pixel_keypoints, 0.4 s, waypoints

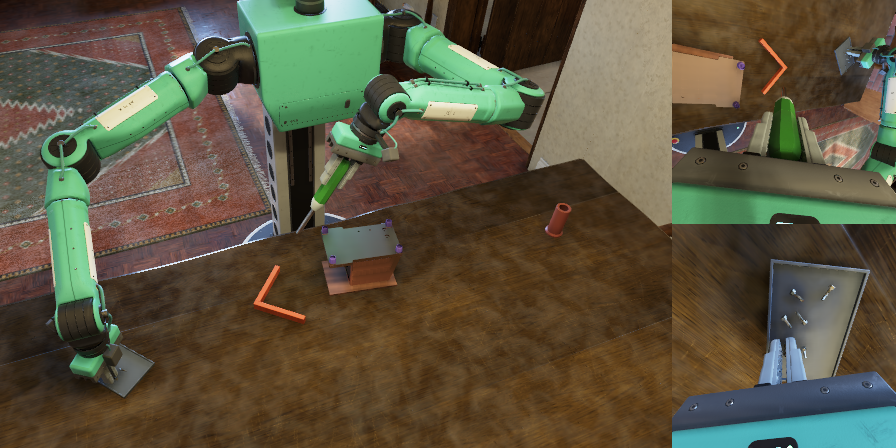R -492 329 1181, -2 71 71, 22 -69 69, 6. L -6 -92 1140, -50 70 51, -82 -19 -53, 29. Camera 1096, 2 -71 -71

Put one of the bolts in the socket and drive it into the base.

R259680502272735500279715503 L526365500493431506501434493
